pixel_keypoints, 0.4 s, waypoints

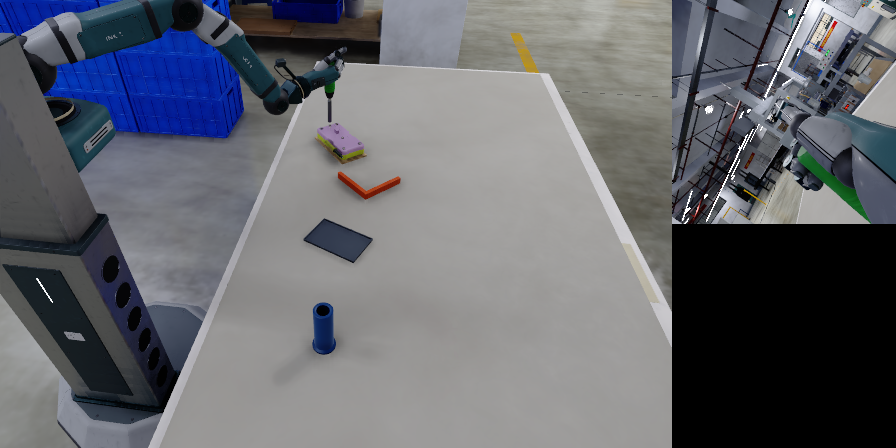R -6 -504 1356, 27 -81 51, 96 18 -23, 0, tips 67 95 79, 22 42 77, 5 42 76. Base. Camera 1551, 0 -75 -66

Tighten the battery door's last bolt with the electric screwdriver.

R486292507494253507500254507t497501500i500501494m500502494 B500500500
